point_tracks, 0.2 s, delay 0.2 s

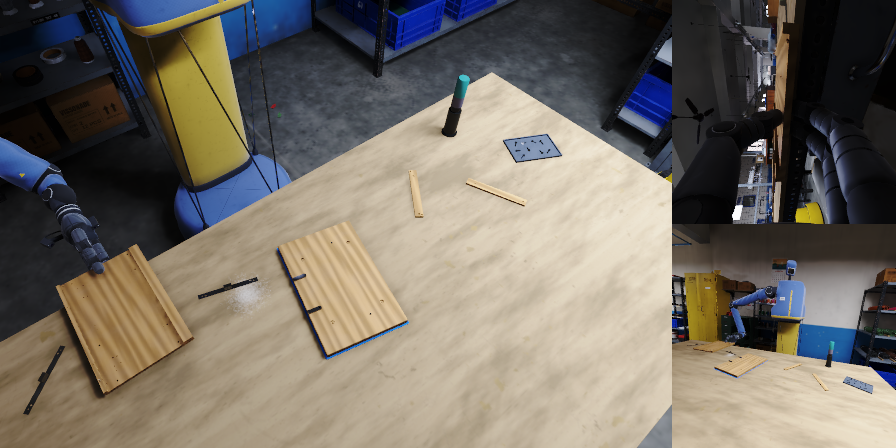R -577 110 1091, 62 68 -39, -6 54 84, 4, tips 0 -12 176, 15 14 178, -15 15 178. Base. Camera 954, 1 -60 -80
0: (79.6, 234.2, 1.139)
1: (96.9, 265.9, 1.081)
2: (100.7, 270.4, 1.102)
3: (0.000, -0.012, 0.176)
4: (0.015, 0.014, 0.178)
5: (-0.015, 0.015, 0.178)
base: (0.000, 0.000, 0.000)

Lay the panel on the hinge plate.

0: (78.4, 232.7, 1.133)
1: (96.3, 265.2, 1.079)
2: (99.4, 268.9, 1.096)
3: (0.000, 0.013, 0.162)
4: (0.015, -0.009, 0.167)
5: (-0.015, -0.008, 0.168)
